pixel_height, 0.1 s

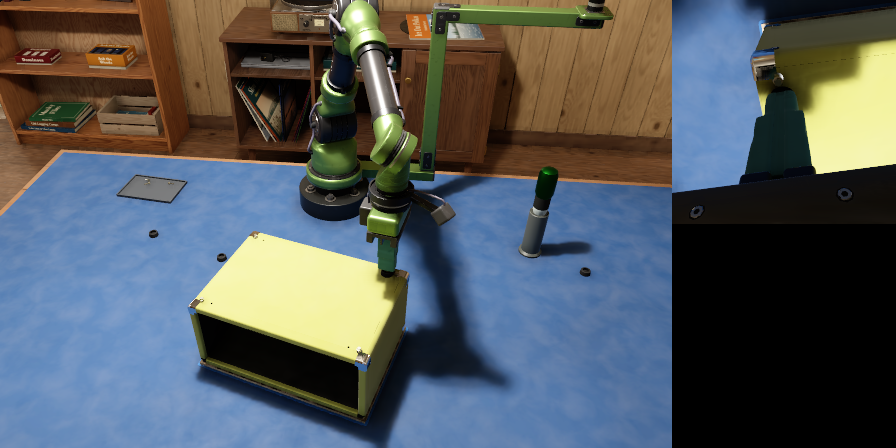R 77 640 725, 0 100 0, -33 0 -94, 0. Camera 814, -1 61 79, 100 1 0

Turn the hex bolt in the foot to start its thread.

R387261174500449500500
